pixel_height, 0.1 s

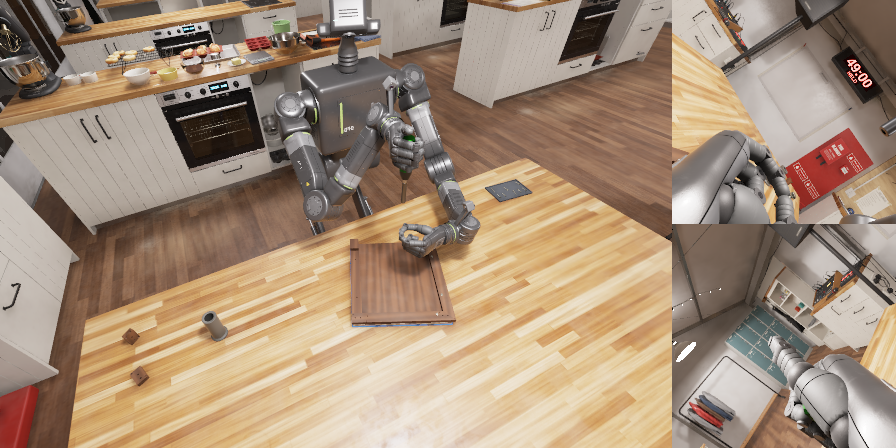R 184 373 603, 78 -3 -62, -63 -5 -78, 0, tips 66 95 80, 22 42 73, 5 40 72, -11 37 70, -28 42 74. L 127 660 645, -95 -15 29, 28 4 96, 0, tips 18 -40 106, 20 -52 107, 6 -45 63, -10 -43 56, -22 -41 51. Base. Camera 850, -5 69 72, 100 7 0

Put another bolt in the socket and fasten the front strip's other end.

R434149477500500500500t498501500i500502497m500501495r500501496l500500499 L396231193504497503500t501493496i501506497m500500500r500500501l500500500 B500500500
